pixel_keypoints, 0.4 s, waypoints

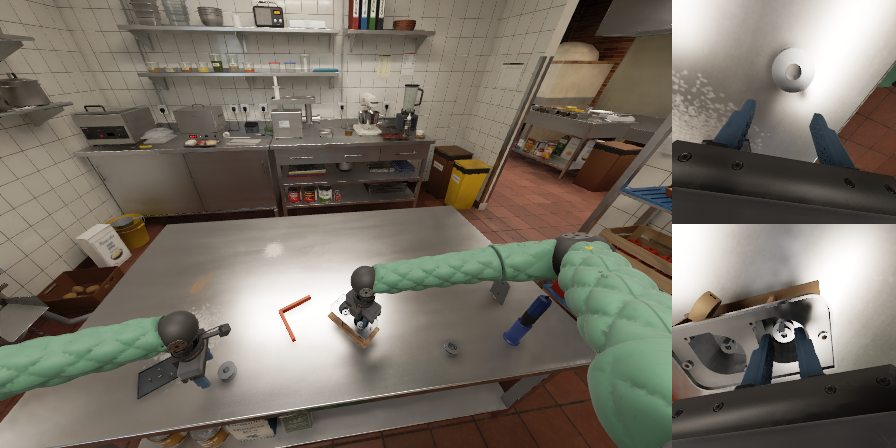R 86 336 772, 0 82 58, 73 40 -56, 25. L -370 418 641, 0 81 58, 33 55 -77, 64. Camera 1530, 0 -82 -58

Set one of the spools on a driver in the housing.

R537603460528633461539643465 L373682530385733534387693521
